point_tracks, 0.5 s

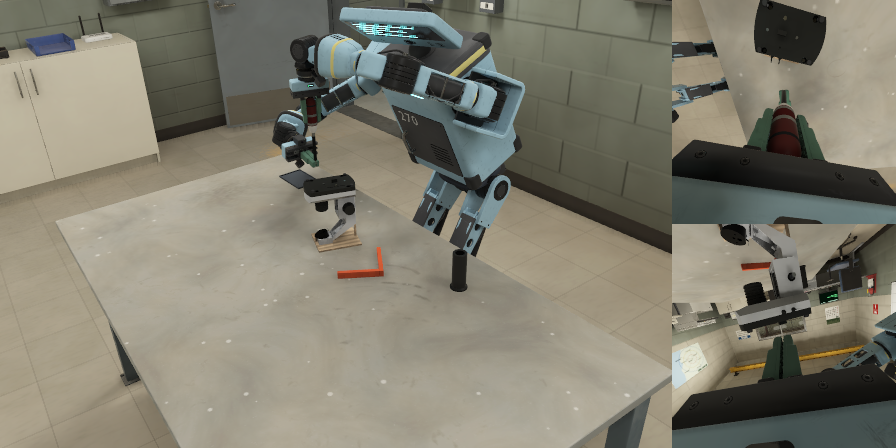R -69 -195 1964, 52 53 -67, 85 -29 43, 2. L -73 -324 1883, 6 88 48, -97 17 -17, 31. Base. Camera 983, -6 -88 -48
0: (295.3, 145.0, 2.045)
1: (310.3, 162.6, 1.960)
2: (316.2, 160.9, 1.969)
10: (307.7, 78.0, 1.825)
11: (302.8, 118.0, 1.878)
12: (319.2, 115.7, 1.887)
base: (0.000, 0.000, 0.000)

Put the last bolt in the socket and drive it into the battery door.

0: (295.6, 145.2, 2.046)
1: (309.1, 163.3, 1.959)
2: (317.9, 160.7, 1.973)
10: (307.7, 77.3, 1.824)
11: (304.2, 117.1, 1.878)
12: (317.4, 115.4, 1.885)
